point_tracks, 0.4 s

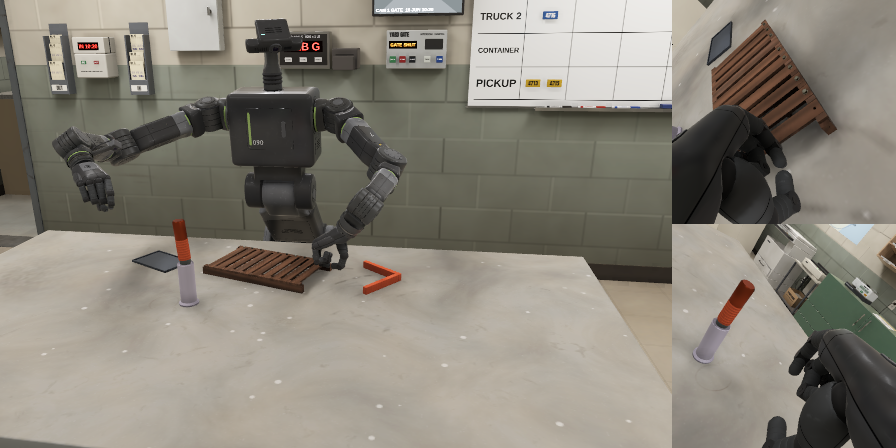R -562 -29 1430, 25 96 9, 56 -7 -82, 28, tips 16 17 107, 16 77 107, 7 43 74, -10 41 66, -21 39 60. L -16 123 1527, 0 95 31, 90 14 -42, 0, tips 18 -37 104, 19 -56 105, 6 -43 70, -10 -40 62, -21 -39 56. Base. Camera 618, -1 -95 -31
0: (94.0, 164.0, 1.419)
1: (105.5, 212.1, 1.450)
2: (110.2, 210.4, 1.410)
3: (0.016, 0.017, 0.107)
4: (0.016, 0.077, 0.107)
5: (0.007, 0.043, 0.074)
6: (-0.010, 0.041, 0.066)
7: (-0.021, 0.039, 0.060)
10: (328.7, 226.6, 1.489)
11: (332.2, 270.3, 1.523)
12: (325.4, 269.0, 1.531)
13: (0.018, -0.037, 0.104)
14: (0.019, -0.056, 0.105)
15: (0.006, -0.043, 0.070)
16: (-0.010, -0.040, 0.062)
17: (-0.021, -0.039, 0.056)
base: (0.000, 0.000, 0.000)

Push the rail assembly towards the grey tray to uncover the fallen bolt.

0: (94.0, 163.9, 1.419)
1: (105.6, 211.9, 1.450)
2: (110.3, 210.2, 1.410)
5: (0.007, 0.044, 0.074)
7: (-0.021, 0.040, 0.059)
10: (325.3, 231.6, 1.501)
11: (328.8, 275.0, 1.534)
12: (322.1, 273.6, 1.542)
13: (0.019, -0.043, 0.102)
14: (0.020, -0.049, 0.104)
15: (0.006, -0.043, 0.065)
16: (-0.010, -0.040, 0.059)
17: (-0.021, -0.040, 0.054)
